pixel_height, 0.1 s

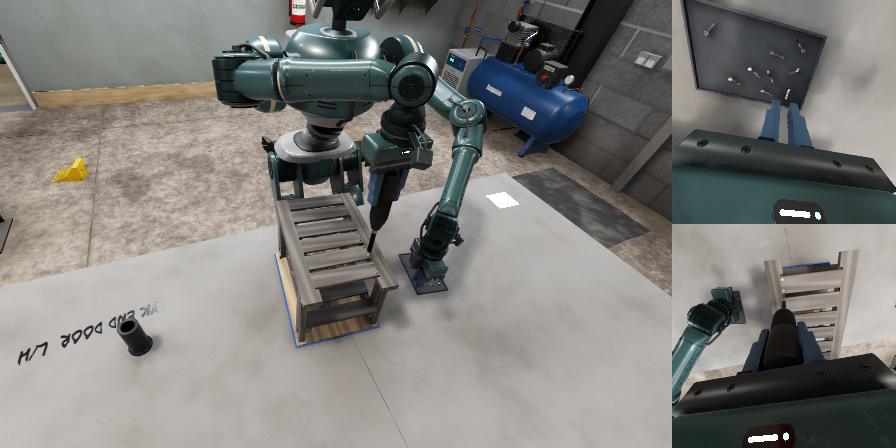R 126 361 466, 0 100 0, -91 0 -42, 37. L 304 704 537, 1 100 0, 23 0 -97, 12. Base. Camera 735, 7 69 72, 99 -10 0

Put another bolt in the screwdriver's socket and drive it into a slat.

R383195373500500500464 L417279031 B500500500
